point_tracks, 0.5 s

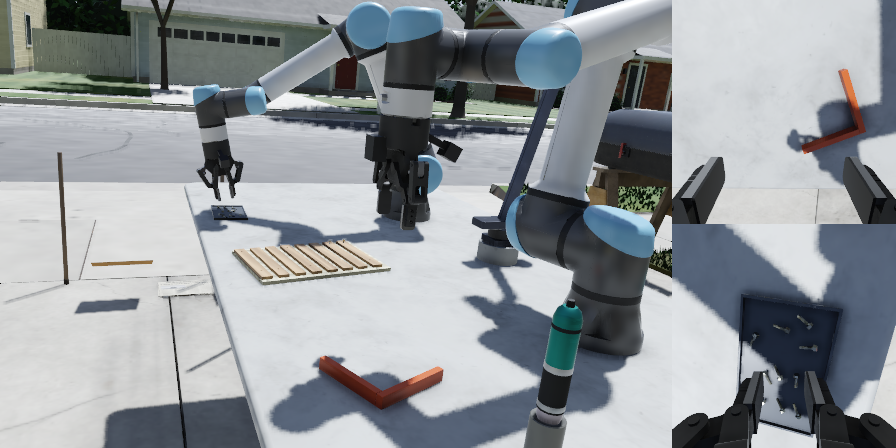R -321 -94 1661, 12 95 29, -92 22 -33, 32. L 91 -16 888, -7 96 26, 31 27 -91, 85. Camera 443, 7 -96 -26
0: (215.9, 149.2, 1.625)
1: (232.4, 188.4, 1.669)
2: (214.7, 192.1, 1.652)
10: (402.5, 134.4, 0.856)
11: (408.9, 221.8, 0.840)
12: (381.1, 204.2, 0.936)

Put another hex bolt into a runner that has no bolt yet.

0: (214.0, 157.8, 1.637)
1: (229.6, 196.6, 1.683)
2: (211.8, 199.9, 1.668)
10: (402.5, 134.4, 0.856)
11: (409.0, 221.8, 0.840)
12: (381.1, 204.2, 0.936)
